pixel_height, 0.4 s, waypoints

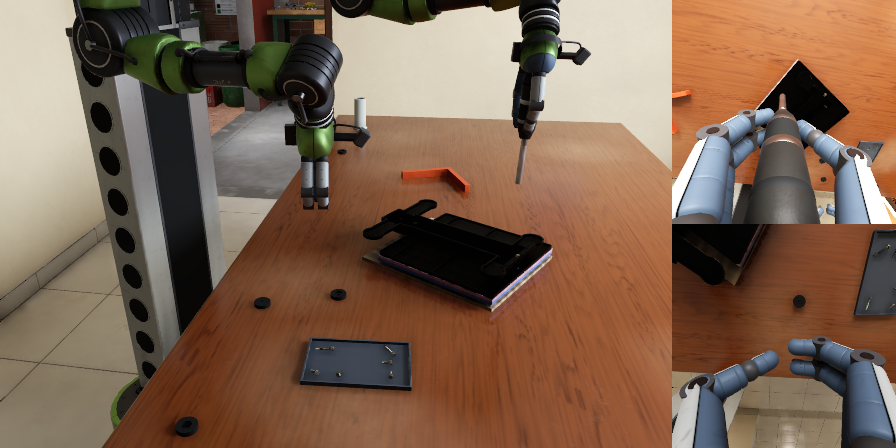R -36 357 837, 0 100 0, -2 0 -100, 9, tips 0 -14 130, 12 13 131, -12 13 131. L 330 260 963, -4 100 -1, -11 -1 -99, 20, tips 0 19 145, 12 -19 145, -12 -17 145. Base. Camera 511, -1 42 91, 100 2 0

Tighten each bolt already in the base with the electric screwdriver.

R317203154500500500501t500501500i500499500m500499500 L526120252500500500485t500468483i500524490m500523489 B504483511
